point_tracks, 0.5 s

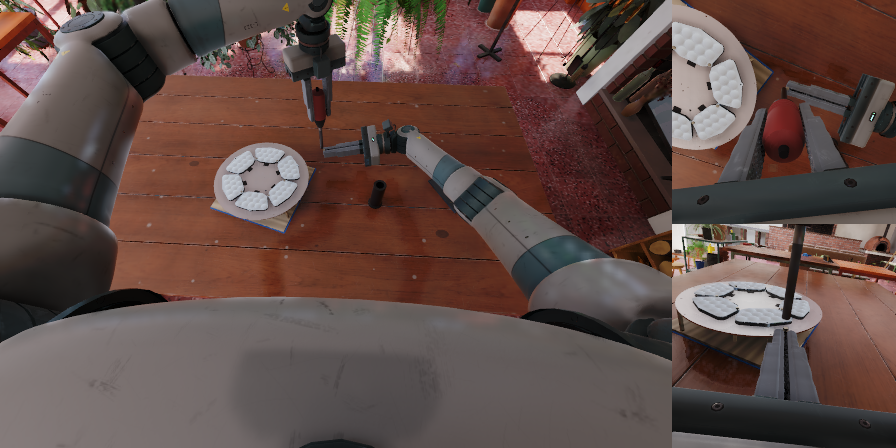R -29 -238 796, -98 11 13, -4 -90 43, 2. L -45 -302 652, 0 43 90, 89 -41 19, 36. Base. Camera 710, 0 -43 -90
0: (362.5, 145.7, 0.780)
1: (326.4, 153.8, 0.791)
2: (326.2, 148.7, 0.801)
10: (314.8, 66.7, 0.544)
11: (327.6, 108.4, 0.658)
12: (308.8, 115.0, 0.647)
base: (0.000, 0.000, 0.000)

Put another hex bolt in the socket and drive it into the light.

0: (362.6, 145.6, 0.780)
1: (326.5, 153.6, 0.792)
2: (326.3, 148.9, 0.800)
10: (317.4, 69.3, 0.552)
11: (323.7, 112.0, 0.662)
12: (317.0, 114.4, 0.658)
